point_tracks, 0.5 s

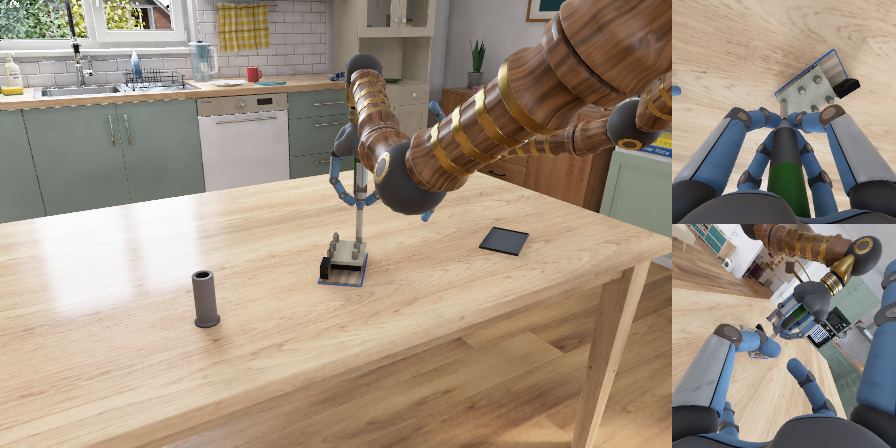R 226 -148 1240, -71 27 -65, -71 -27 66, 19, tips 0 -19 162, 146 0 157, 0 20 163, -146 0 158. L 56 -57 1141, -1 93 36, 0 36 -93, 18, tips 0 20 176, 18 -1 176, -1 -17 175, -19 2 176. Base. Camera 524, 0 -93 -38
0: (450.7, 156.0, 1.318)
1: (430.9, 166.0, 1.227)
2: (418.1, 163.0, 1.253)
3: (0.000, -0.019, 0.162)
4: (0.146, 0.000, 0.157)
5: (0.000, 0.020, 0.163)
6: (-0.146, 0.000, 0.158)
10: (360.5, 147.5, 1.097)
11: (359.4, 201.0, 1.124)
12: (358.7, 195.8, 1.159)
13: (0.000, 0.020, 0.176)
14: (0.018, -0.001, 0.176)
15: (-0.001, -0.017, 0.175)
16: (-0.019, 0.002, 0.176)
base: (0.000, 0.000, 0.000)

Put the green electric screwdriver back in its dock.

0: (450.9, 155.9, 1.317)
1: (431.2, 165.8, 1.226)
2: (418.2, 162.8, 1.252)
5: (0.000, 0.020, 0.162)
6: (-0.145, 0.000, 0.158)
10: (353.4, 134.3, 1.068)
11: (352.2, 188.5, 1.101)
12: (351.9, 185.5, 1.122)
13: (0.000, 0.007, 0.168)
14: (-0.004, 0.000, 0.162)
15: (0.000, 0.003, 0.162)
16: (0.003, 0.000, 0.161)
